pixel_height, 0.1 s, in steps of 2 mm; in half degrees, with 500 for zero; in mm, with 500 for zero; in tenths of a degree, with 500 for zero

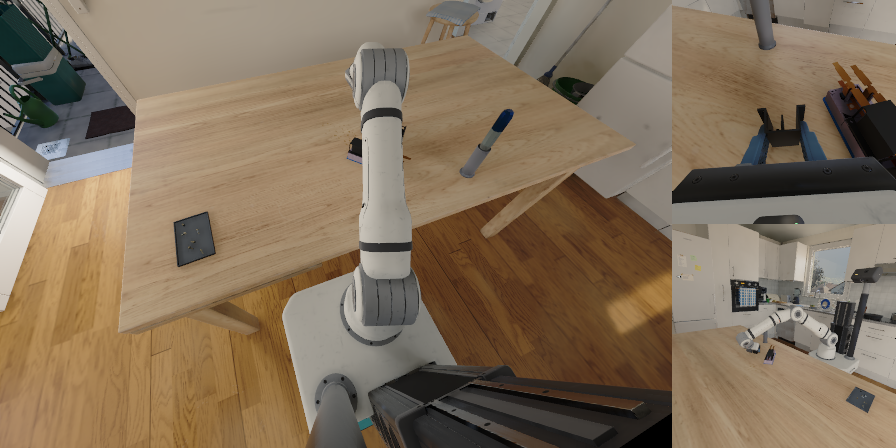R 208 536 685, 61 63 -48, -62 0 -78, 37. Base. Camera 1338, 0 86 51, 100 0 0

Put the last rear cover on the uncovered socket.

R396131410508499511494
